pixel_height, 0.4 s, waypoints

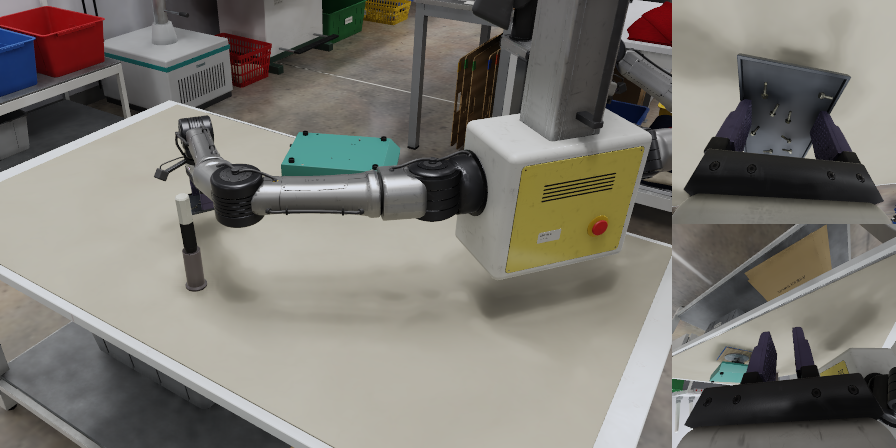R 636 677 1589, -27 94 -21, 61 0 -80, 23. L -330 806 1402, 0 100 -1, -45 0 89, 74. Base. Camera 899, 0 53 85, 100 1 0

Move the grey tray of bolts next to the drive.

R580116222500500500500 L228203082500538499520 B500500500
